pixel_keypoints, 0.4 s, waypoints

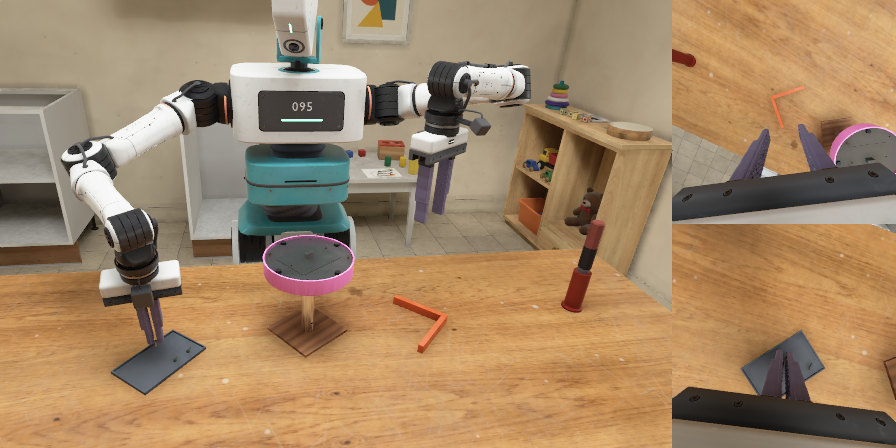R -354 217 915, -7 80 60, 95 -12 29, 6. L 190 -25 951, -4 90 44, -70 29 -66, 52. Base. Camera 655, 4 -90 -44

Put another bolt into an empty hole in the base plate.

R318538490343605500352602488 L600396500 B500500500
